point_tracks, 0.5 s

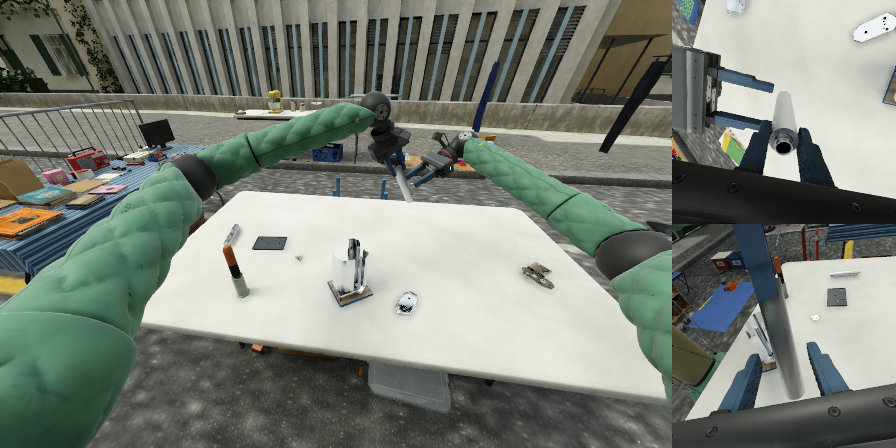R 267 -153 780, -83 56 8, -29 -54 79, 51. L 203 -180 737, 48 62 62, -82 56 6, 29. Base. Camera 690, 0 -83 -56
0: (441.5, 159.0, 0.770)
1: (417.7, 183.1, 0.752)
2: (406.2, 175.2, 0.808)
10: (384.4, 136.9, 0.662)
11: (390.6, 172.7, 0.738)
12: (403.1, 164.1, 0.735)
base: (0.000, 0.000, 0.000)

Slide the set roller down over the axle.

0: (452.5, 152.2, 0.768)
1: (428.9, 176.1, 0.750)
2: (416.6, 168.8, 0.806)
10: (381.2, 137.6, 0.660)
11: (391.0, 171.8, 0.732)
12: (395.9, 168.1, 0.733)
base: (0.000, 0.000, 0.001)
